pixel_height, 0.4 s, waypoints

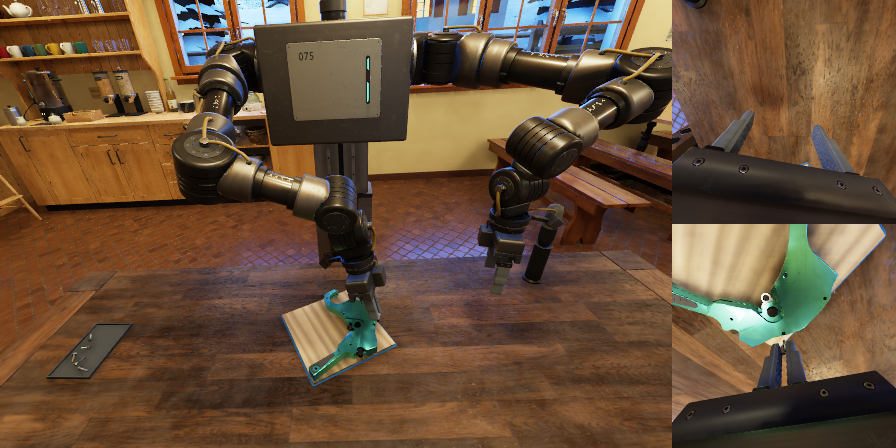R 62 504 489, 24 96 -12, 27 5 96, 8. L 321 430 513, -1 100 0, -29 0 -96, 80. Base. Camera 572, -2 49 87, 100 5 0

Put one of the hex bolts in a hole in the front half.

R373314059500500500492 L492274142500500500500 B500500500
